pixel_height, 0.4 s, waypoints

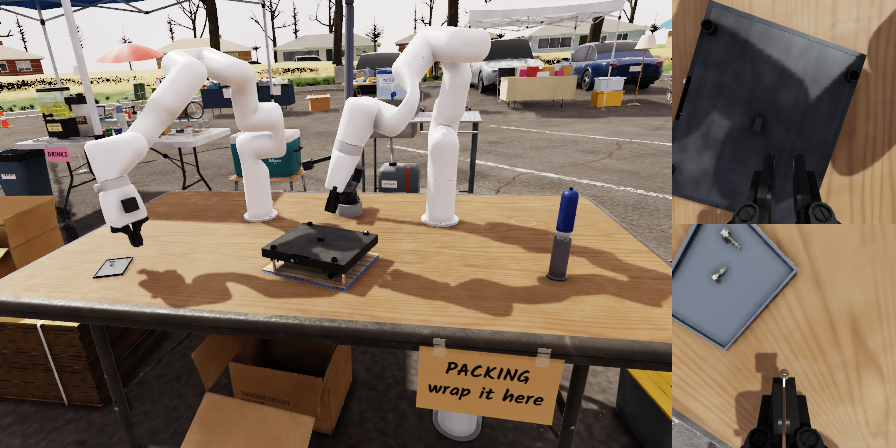R -592 435 1076, 17 98 -7, 59 -4 81, 2. L -25 352 1072, -30 95 8, 18 -3 98, 14. Camera 524, -2 36 93, 100 5 0

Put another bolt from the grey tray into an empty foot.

R152231104481440485498 L295192205496501491500
